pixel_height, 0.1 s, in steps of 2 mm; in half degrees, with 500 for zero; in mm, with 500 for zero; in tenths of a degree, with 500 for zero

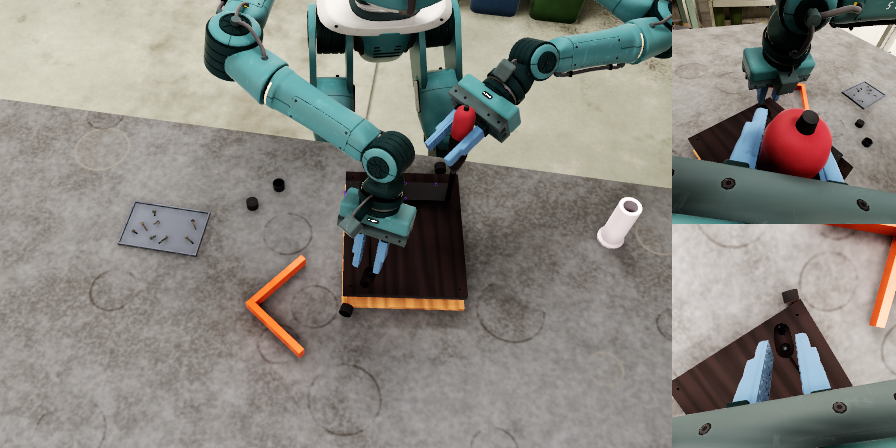R 57 971 551, -11 95 -28, -93 0 36, 24. L 173 851 688, -71 35 -61, -63 7 77, 34. Base. Camera 1830, 0 84 54, 100 0 0

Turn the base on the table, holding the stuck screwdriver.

R367265422500503501500 L441149488502500499477 B500500500
